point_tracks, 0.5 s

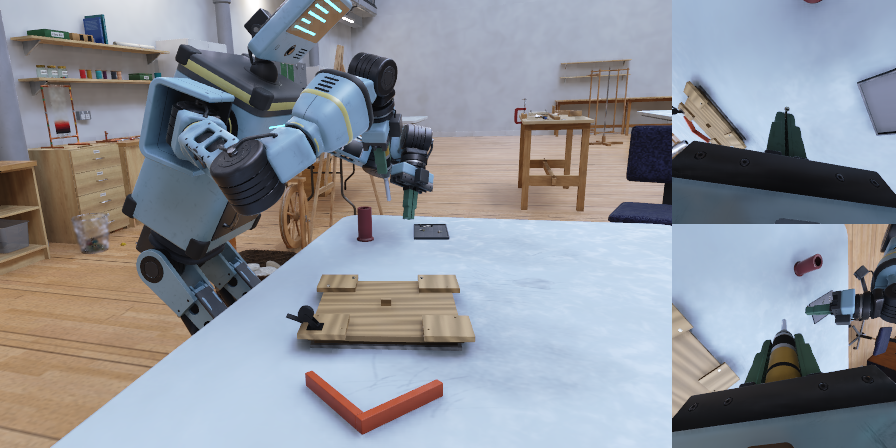R 102 -132 1075, 17 69 71, 24 -72 65, 30. L 186 -25 1284, -12 97 -23, 79 24 56, 2. Base. Camera 385, -4 -97 -24
0: (376.7, 113.7, 0.990)
1: (380.7, 168.7, 1.058)
2: (384.8, 153.7, 1.091)
10: (412.0, 169.0, 1.312)
11: (410.8, 214.4, 1.290)
12: (404.8, 212.3, 1.278)
base: (0.000, 0.000, 0.000)

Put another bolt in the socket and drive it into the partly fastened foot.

0: (376.6, 113.3, 0.989)
1: (381.9, 163.8, 1.067)
2: (383.5, 157.6, 1.081)
10: (407.3, 169.6, 1.292)
11: (401.2, 213.6, 1.257)
12: (402.3, 210.4, 1.238)
